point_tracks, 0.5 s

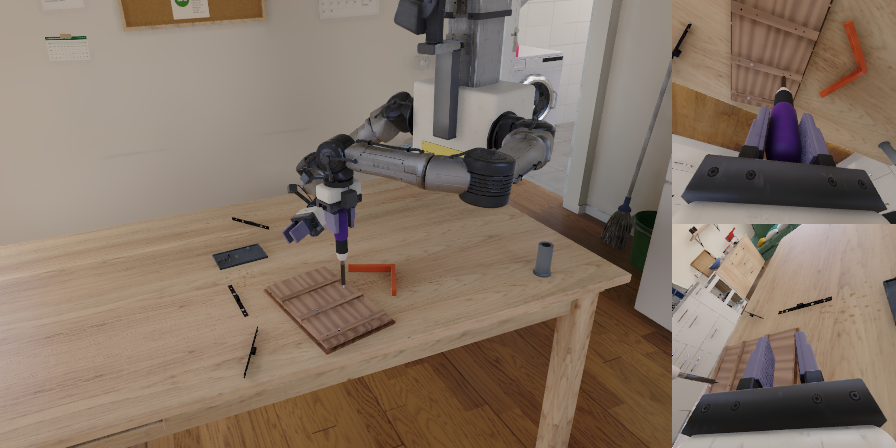R -121 32 1448, -61 58 -54, -61 8 79, 28. L 10 -1 1234, 4 90 43, 79 -30 54, 34. Base. Camera 763, -4 -90 -43
0: (318.4, 209.8, 1.513)
1: (296.1, 233.9, 1.430)
2: (286.6, 235.1, 1.467)
10: (337.1, 174.8, 1.182)
11: (348.1, 219.1, 1.248)
12: (330.1, 226.0, 1.219)
base: (0.000, 0.000, 0.000)

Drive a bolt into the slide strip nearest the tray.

0: (306.7, 206.5, 1.511)
1: (282.6, 235.5, 1.447)
2: (278.6, 238.2, 1.491)
10: (338.0, 177.6, 1.182)
11: (343.6, 223.9, 1.240)
12: (336.5, 226.6, 1.228)
